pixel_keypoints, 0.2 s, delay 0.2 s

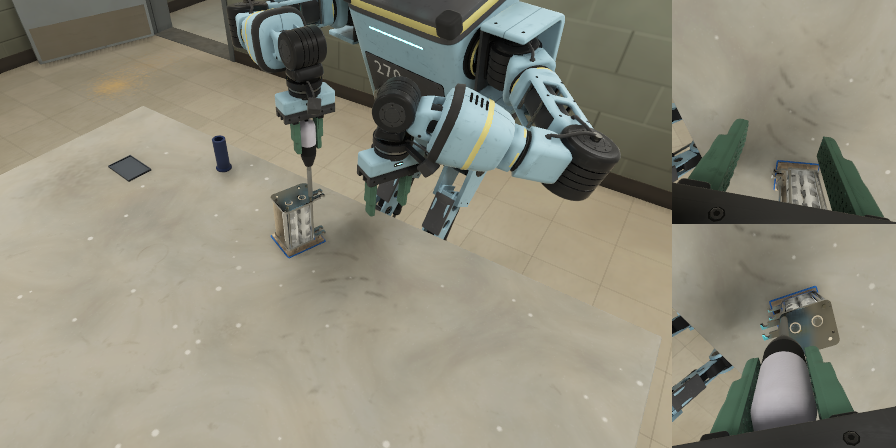R -60 -169 1009, 1 74 67, -88 32 -35, 36. L 96 -40 904, -1 73 68, -89 30 -33, 60. Base. Camera 853, 0 -74 -67

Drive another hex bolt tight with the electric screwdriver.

R468310508481382505462391509 L554389500 B500500500
